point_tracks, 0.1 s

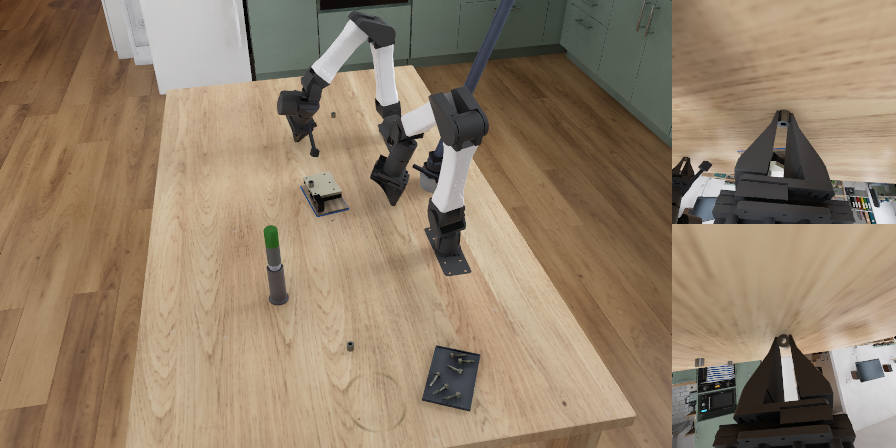R -125 -281 2130, -35 22 91, -85 35 -41, 14. L 166 -66 1826, -33 70 64, -25 59 -77, 15. Camera 1064, -4 -80 -60
0: (308.3, 124.8, 2.021)
1: (301.5, 136.3, 2.137)
2: (292.5, 139.4, 2.123)
10: (410.7, 167.8, 1.749)
11: (392.5, 203.1, 1.812)
12: (394.7, 196.3, 1.839)

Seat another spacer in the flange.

0: (308.3, 124.7, 2.021)
1: (300.9, 136.6, 2.136)
2: (293.1, 139.2, 2.124)
10: (410.7, 164.1, 1.742)
11: (393.0, 199.7, 1.806)
12: (395.0, 194.0, 1.829)
